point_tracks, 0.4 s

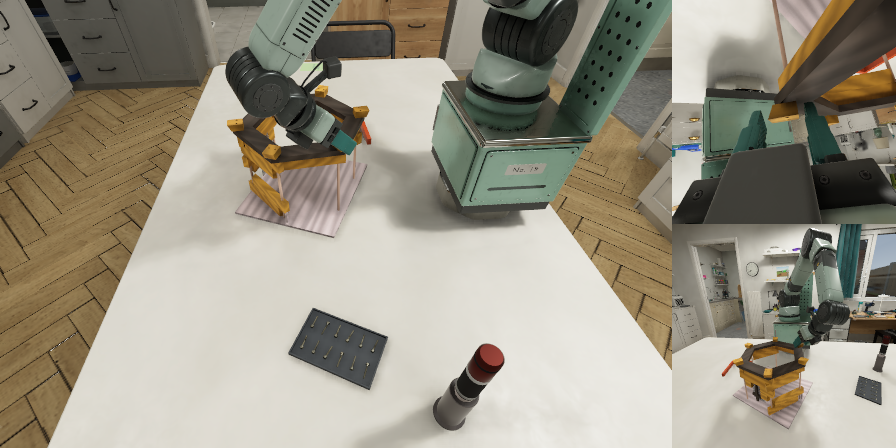R 6 -163 678, 52 16 84, -66 -55 52, 45. Camera 584, -1 -70 -72
0: (300.9, 113.1, 0.577)
1: (349.5, 146.6, 0.661)
2: (327.3, 132.4, 0.695)

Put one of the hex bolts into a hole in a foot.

0: (300.8, 110.9, 0.574)
1: (348.9, 144.5, 0.658)
2: (328.0, 131.3, 0.690)
